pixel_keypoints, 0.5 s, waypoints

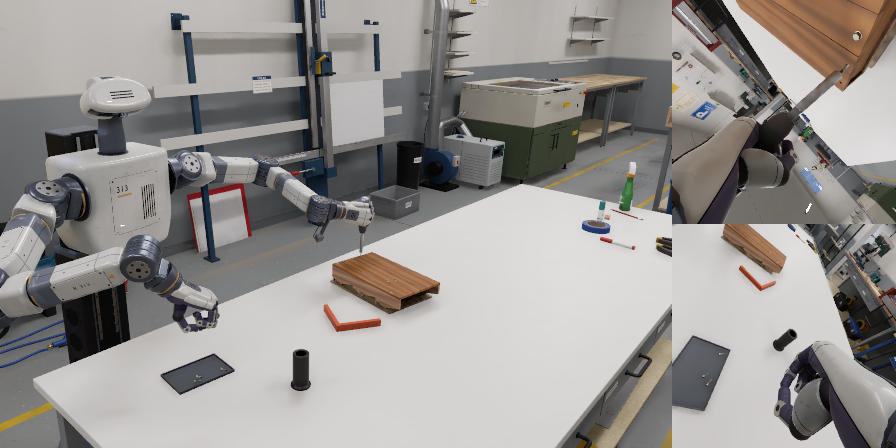R -291 232 1233, -2 94 33, 88 -13 45, 0, tips 17 41 106, 19 53 108, 7 43 70, -10 41 62, -21 39 57. L 110 -36 1988, 40 -19 89, -88 -36 32, 0, tips 35 -64 103, 20 -39 66, 5 -37 66, -9 -31 64, -22 -30 63. Base. Camera 815, 3 -94 -33

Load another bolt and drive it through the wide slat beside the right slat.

R360584501357663499370659502t499501499i500499500m500500500l500500500 L519493501529482501534485501t500498500i500494491m500493493r499489491l499488485 B500501500
